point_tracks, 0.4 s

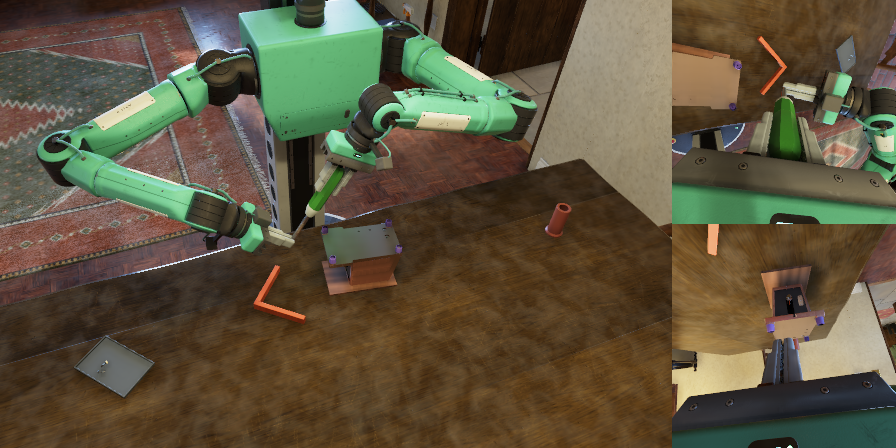R -110 38 1233, 73 30 61, -28 -69 67, 1. L -17 -78 1150, -50 70 52, -82 -19 -54, 29. Camera 1096, 2 -71 -71
0: (242.2, 223.9, 1.159)
1: (287.4, 243.1, 1.226)
2: (285.3, 236.4, 1.240)
10: (356.3, 142.2, 1.088)
11: (317.2, 183.3, 1.137)
12: (336.3, 188.6, 1.163)

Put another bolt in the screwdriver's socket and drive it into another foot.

0: (242.4, 223.3, 1.158)
1: (287.9, 242.0, 1.225)
2: (286.0, 235.8, 1.238)
10: (357.0, 141.8, 1.089)
11: (323.0, 184.2, 1.145)
12: (331.2, 186.5, 1.156)
